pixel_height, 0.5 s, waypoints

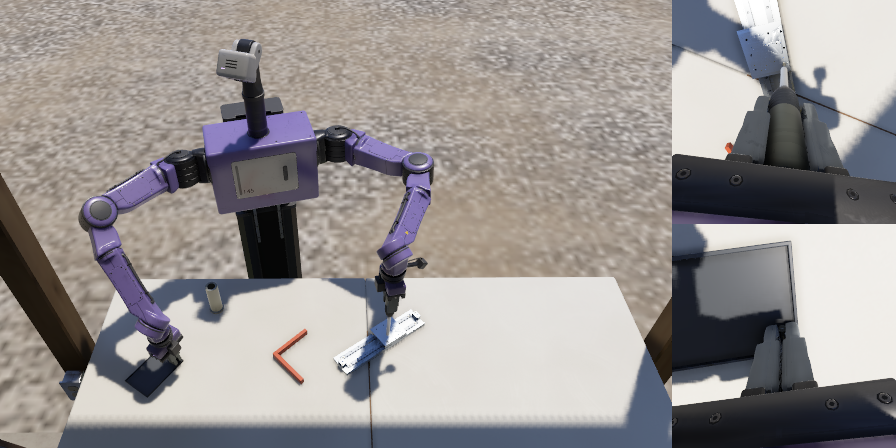R -514 1468 933, 5 99 9, 49 -11 86, 6. L 135 1269 981, 0 100 0, 22 0 -98, 29. Base. Camera 1486, -1 70 72, 100 2 0

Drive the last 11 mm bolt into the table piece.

R172358019499500500501 L389302217500500500471
